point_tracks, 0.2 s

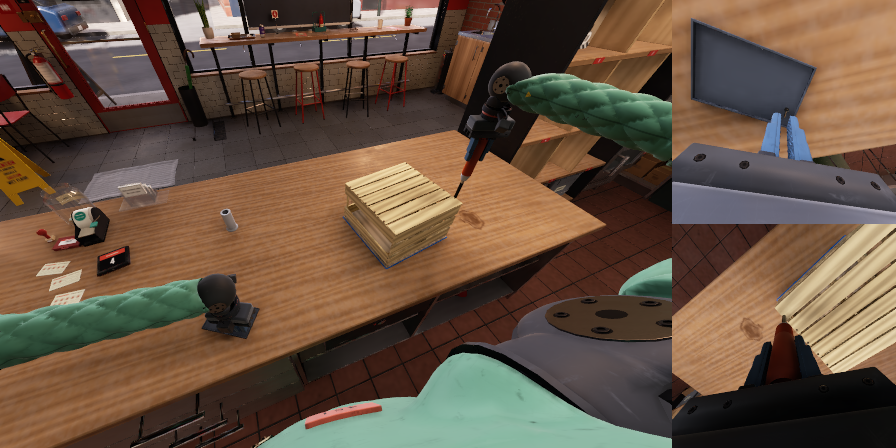R 436 -212 757, -1 70 72, -100 1 -2, 30. L -280 305 712, 0 70 72, 100 6 -6, 11. Base. Head -21 46. Camera 1521, 0 -69 -72
0: (491.6, 116.9, 0.671)
1: (481.5, 155.5, 0.757)
2: (465.6, 155.6, 0.756)
10: (227.0, 308.4, 0.626)
11: (245.2, 326.7, 0.711)
12: (235.2, 325.8, 0.713)
base: (0.000, 0.000, 0.000)
head: (-0.371, 0.802)

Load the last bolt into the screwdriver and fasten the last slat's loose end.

0: (491.2, 117.4, 0.672)
1: (479.9, 156.0, 0.758)
2: (466.9, 156.1, 0.757)
10: (227.6, 308.6, 0.628)
11: (245.6, 326.9, 0.713)
12: (235.6, 325.9, 0.715)
